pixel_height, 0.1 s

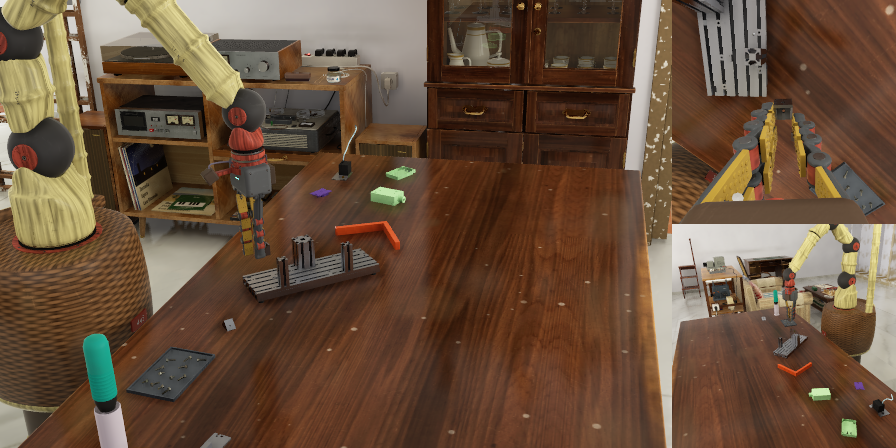R -187 663 1462, 0 100 0, 47 0 -88, 16. Base. Camera 809, -2 39 92, 100 4 0

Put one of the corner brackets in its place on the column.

R255242139501507501491
